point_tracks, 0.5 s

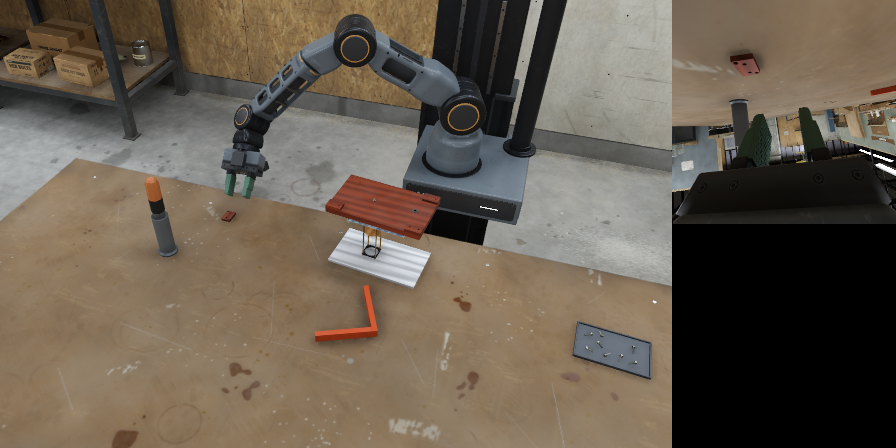R -249 -82 1474, -18 98 -11, 97 15 -19, 35. Base. Camera 979, 0 -76 -65
0: (246.1, 145.3, 1.487)
1: (226.8, 189.3, 1.479)
2: (247.2, 192.4, 1.468)
base: (0.000, 0.000, 0.000)

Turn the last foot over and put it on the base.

0: (240.5, 158.6, 1.524)
1: (218.5, 200.0, 1.519)
2: (237.2, 204.6, 1.504)
